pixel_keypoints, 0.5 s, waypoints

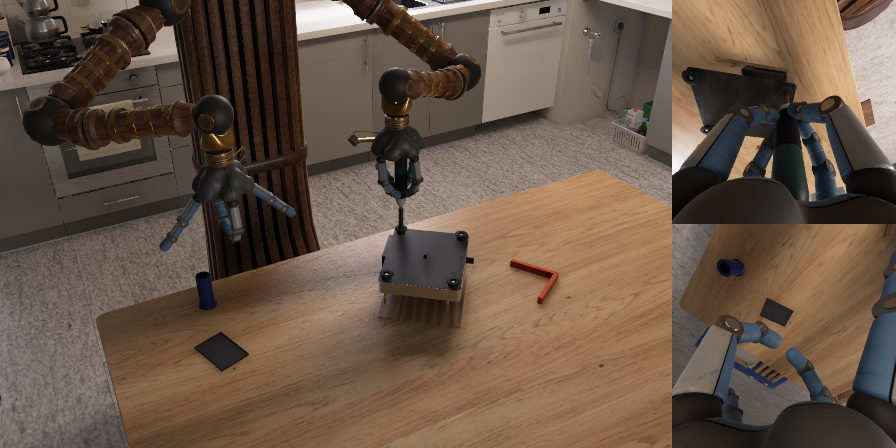R -235 24 1483, 4 86 52, 43 45 -78, 16, tips 0 -18 163, 146 0 157, 0 17 163, -144 0 160. L 162 -87 1726, 7 86 51, -64 -35 68, 22, tips 0 20 177, 13 -8 176, -12 -21 177, -26 12 176. Base. Camera 1832, -4 -86 -51

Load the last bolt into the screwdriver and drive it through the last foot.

R387443500392508502396521498t500501500i500500500m500500500r497500497 L561386502558446499566452505t504481488i471507480m510538472r528484483 B500500500
